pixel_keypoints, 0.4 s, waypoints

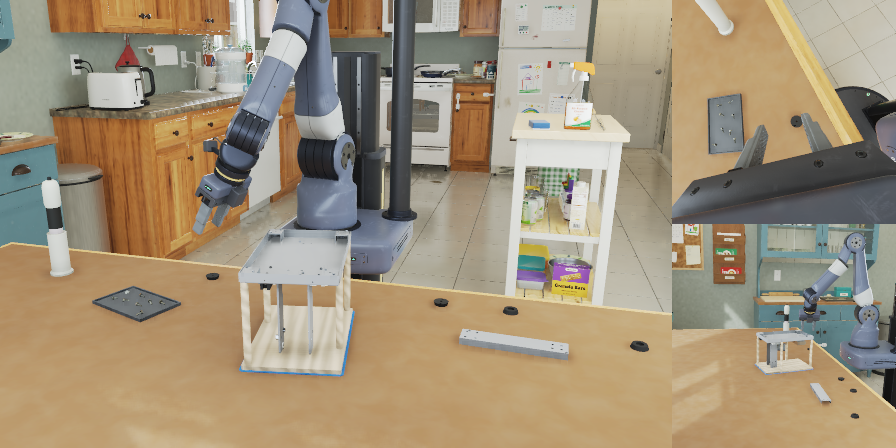R -264 -1 1284, -43 77 47, 47 -25 85, 50. Base. Camera 484, 0 -96 -28

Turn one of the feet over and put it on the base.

R398477525367549527389536524
